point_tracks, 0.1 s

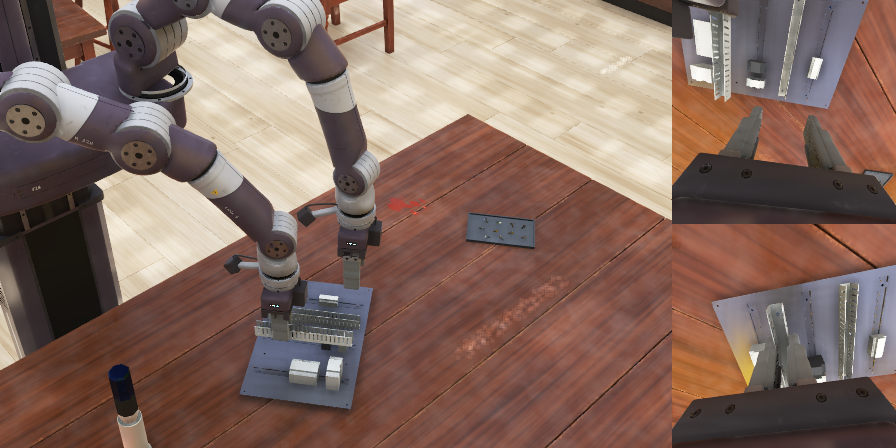R -97 191 1552, 0 77 64, 16 -63 76, 15. L 34 86 1569, 0 77 64, 16 -63 76, 53. Base. Camera 1218, 1 -77 -64
0: (278.8, 279.9, 1.476)
1: (279.4, 335.0, 1.539)
2: (283.3, 321.3, 1.565)
10: (354.4, 219.5, 1.492)
11: (356.1, 256.8, 1.597)
12: (350.3, 283.5, 1.541)
base: (0.000, 0.000, 0.000)

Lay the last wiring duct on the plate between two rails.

0: (280.2, 284.6, 1.481)
1: (280.7, 337.7, 1.547)
2: (283.9, 326.4, 1.569)
10: (354.5, 219.4, 1.493)
11: (356.2, 256.8, 1.597)
12: (350.4, 283.5, 1.541)
